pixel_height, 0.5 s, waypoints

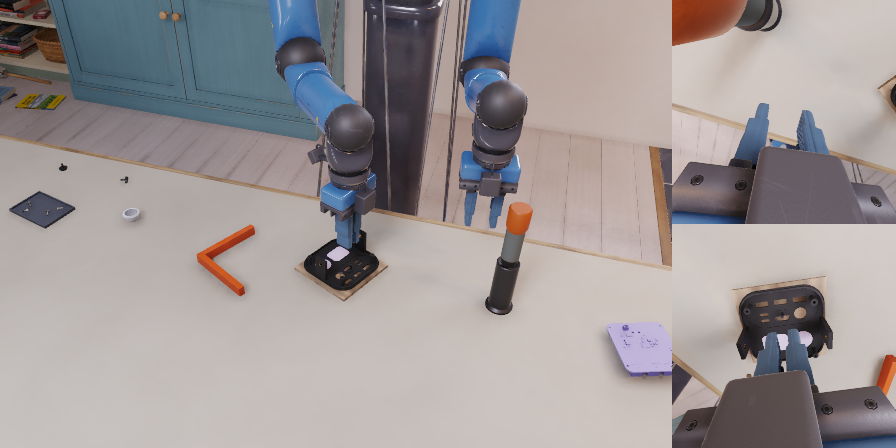R 23 721 866, 0 100 -1, -64 -1 -77, 10. L 258 686 879, 0 100 0, -99 0 14, 32. Base. Camera 807, 0 62 78, 100 0 0

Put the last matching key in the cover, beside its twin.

R289209092501465501511 L480216121 B500500500
